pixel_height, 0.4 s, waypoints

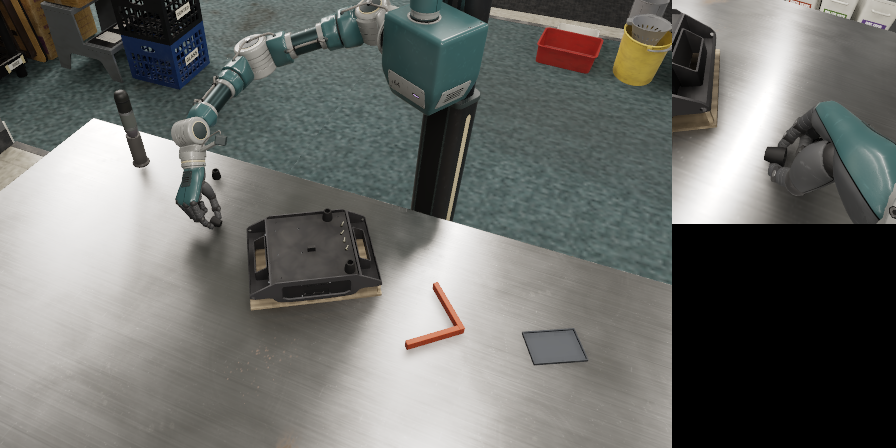R -302 991 995, 41 90 -17, -39 0 -92, 10, tips 16 29 124, 16 64 126, 6 44 69, -10 41 61, -22 40 55. Base. Camera 1010, 0 71 70, 100 -1 0

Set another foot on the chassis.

R212219018497500493490t500505499i500496499m500500500r501499500l500500500 B500501501
